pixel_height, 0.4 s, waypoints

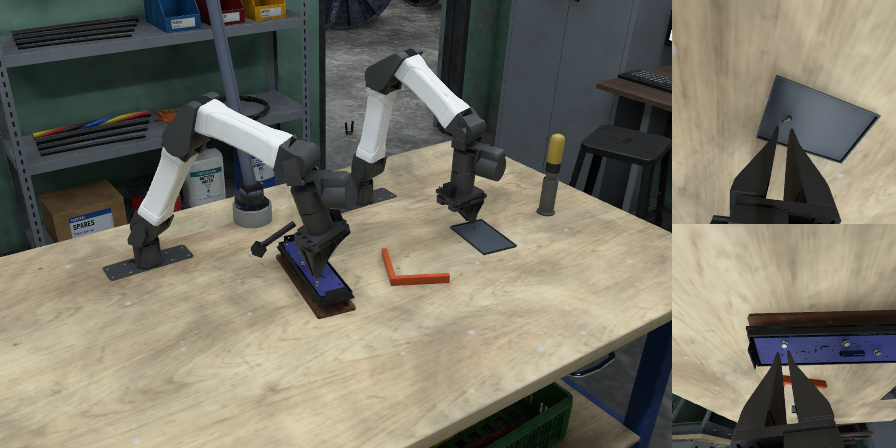R -39 774 1219, 28 95 13, -55 4 83, 10. L 342 817 1541, -1 100 1, 55 1 -84, 15. Camera 853, 0 48 88, 100 0 0

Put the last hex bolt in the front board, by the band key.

R314267090500500500500 L470217037500500500501
